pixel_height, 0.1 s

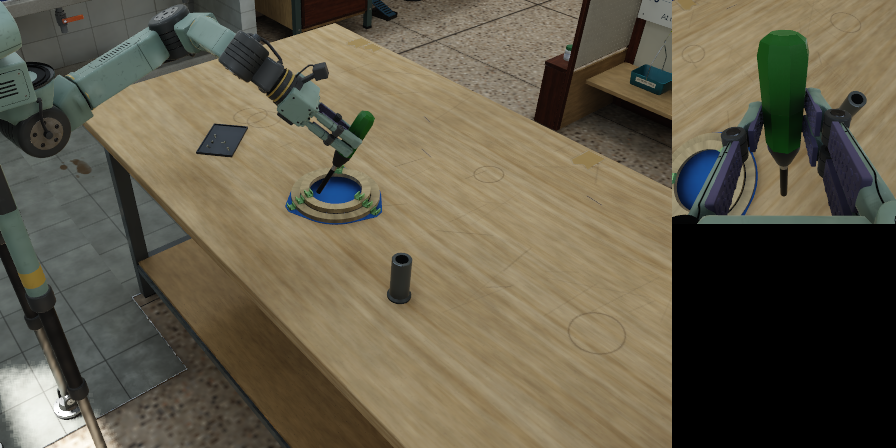R 24 664 1102, 77 64 -6, -9 0 -100, 35. Base. Camera 927, 0 62 78, 100 0 0

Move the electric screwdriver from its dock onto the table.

R343132242502510515485 B500500500
